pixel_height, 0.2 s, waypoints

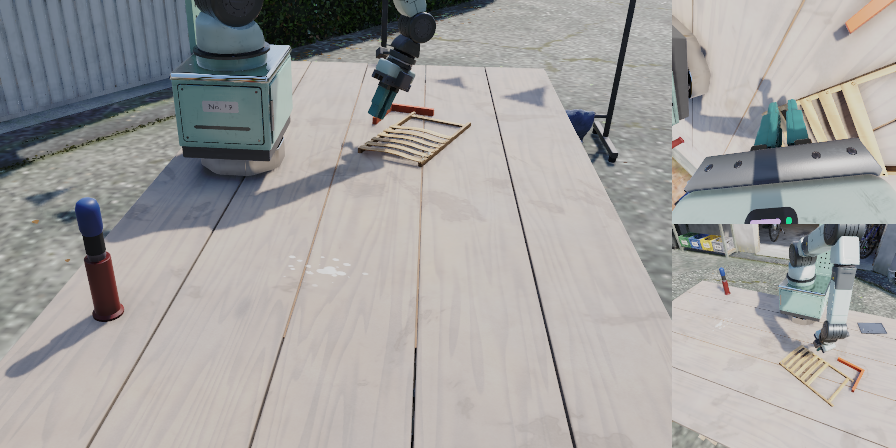R 100 562 1587, -41 89 -19, 69 43 58, 13. Camera 634, 0 48 88, 100 0 0

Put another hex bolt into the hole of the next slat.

R361105076485505495500
